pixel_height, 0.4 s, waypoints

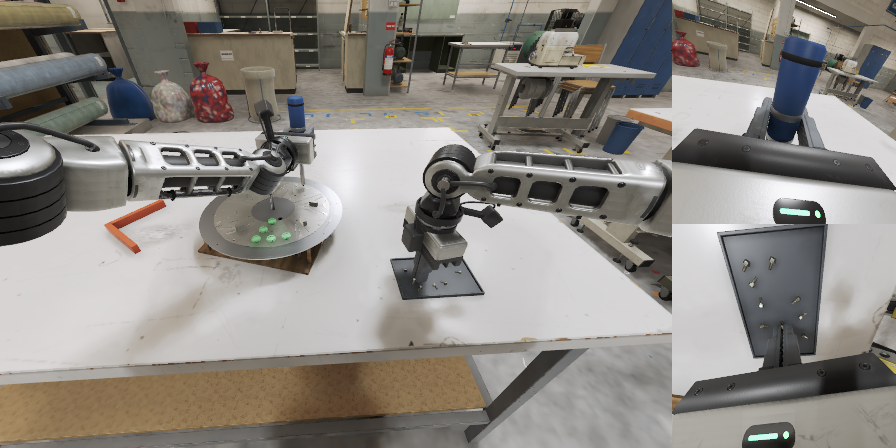R 157 378 332, 0 100 0, 22 0 -98, 2. L -80 210 615, 20 0 98, 98 -1 -20, 34. Base. Head -4 38. Camera 393, 0 62 79, 100 0 0

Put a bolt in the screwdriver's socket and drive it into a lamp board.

R419273014500500500499 L300133175499500500466 B500500500
